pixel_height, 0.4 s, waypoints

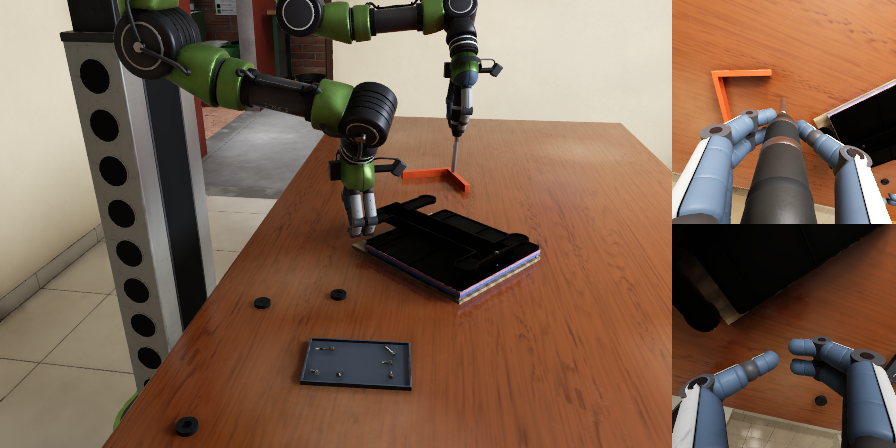R 29 431 888, 0 100 0, 24 0 -97, 10, tips 0 -14 129, 12 13 131, -12 13 131. L 269 329 1218, 0 100 0, 6 0 -100, 20, tips 0 19 145, 12 -17 146, -12 -19 146. Base. Camera 511, -1 42 91, 100 2 0

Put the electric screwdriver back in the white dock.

R355229080500500500501t500500500i500500500m500500500 L458122182500500500485t500469484i500521491m500527487 B500500500
